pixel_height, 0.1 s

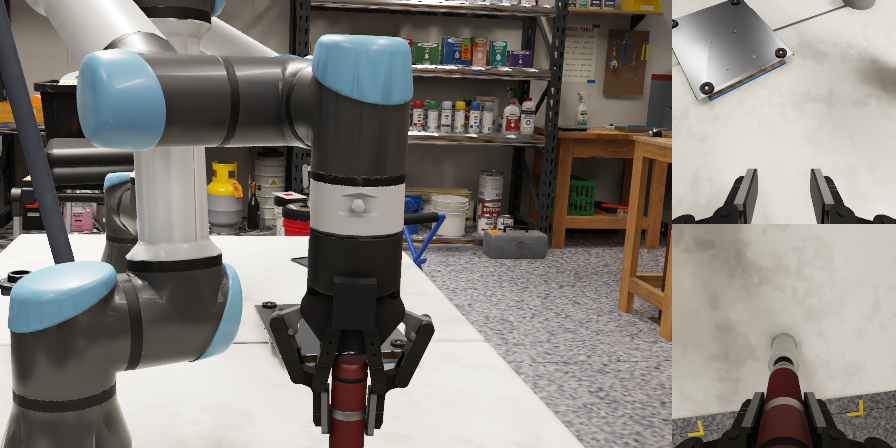R 21 283 663, 0 100 1, 100 0 -1, 32. L -13 304 1777, -21 79 -58, -94 0 34, 40. Camera 485, 1 19 98, 100 -4 0

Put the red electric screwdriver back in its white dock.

R347404201500500500490 L323200180
